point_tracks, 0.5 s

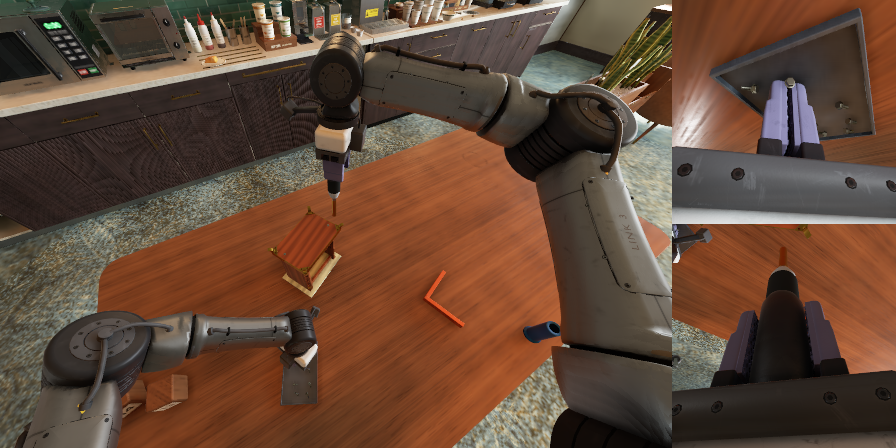R 2 -115 462, -1 59 81, 28 -77 57, 34. L -113 377 641, -15 74 65, 82 46 -33, 2. Base. Head -27 54. Camera 761, 0 -59 -81
0: (337.1, 107.6, 0.365)
1: (332.1, 175.1, 0.446)
2: (339.5, 158.2, 0.477)
10: (296.6, 338.9, 0.562)
11: (297.9, 358.6, 0.637)
12: (292.0, 353.5, 0.644)
base: (0.000, 0.000, 0.000)
head: (-0.471, 0.942)

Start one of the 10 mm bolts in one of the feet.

0: (337.1, 106.8, 0.364)
1: (334.5, 169.0, 0.455)
2: (337.2, 162.8, 0.467)
10: (287.7, 341.3, 0.482)
11: (295.8, 353.0, 0.575)
12: (287.9, 346.9, 0.581)
head: (-0.473, 0.941)
